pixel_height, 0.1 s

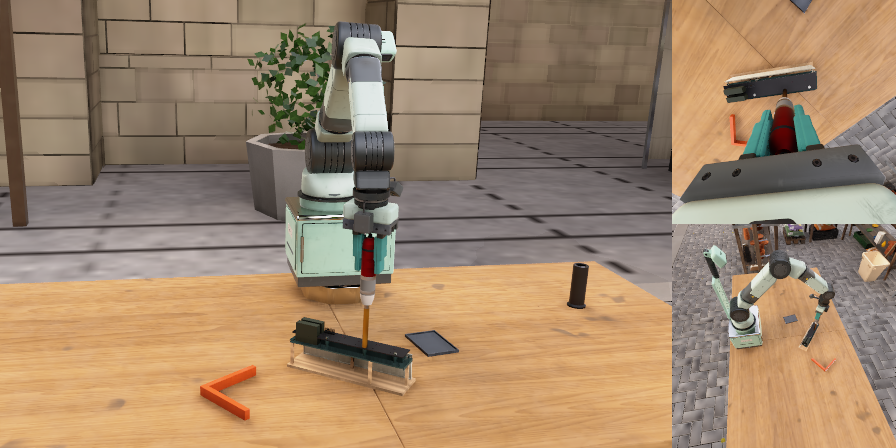R 78 445 1351, 2 100 6, 91 1 -41, 30. Camera 693, 1 26 97, 100 -3 0

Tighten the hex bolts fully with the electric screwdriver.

R368264246499500500470
